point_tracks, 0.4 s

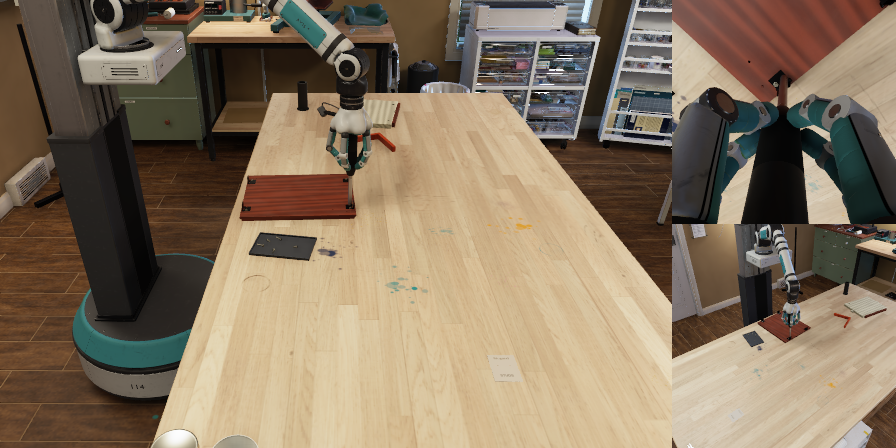R 39 -162 1443, 0 87 49, 100 3 -6, 25, tips 0 -21 145, 17 -6 145, 10 15 145, -13 18 146, -22 -8 146. Base. Camera 1505, 0 -86 -52
0: (350.6, 116.9, 1.384)
1: (341.3, 160.9, 1.444)
2: (358.6, 161.4, 1.441)
3: (0.000, -0.021, 0.145)
4: (0.017, -0.006, 0.145)
5: (0.010, 0.015, 0.145)
6: (-0.013, 0.018, 0.146)
7: (-0.022, -0.008, 0.146)
base: (0.000, 0.000, 0.000)

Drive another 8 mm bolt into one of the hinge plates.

0: (349.3, 119.0, 1.386)
1: (342.8, 162.9, 1.446)
2: (354.4, 163.2, 1.444)
3: (0.000, 0.002, 0.130)
4: (-0.016, 0.005, 0.119)
5: (-0.010, -0.013, 0.119)
6: (0.008, -0.013, 0.119)
7: (0.014, 0.005, 0.119)
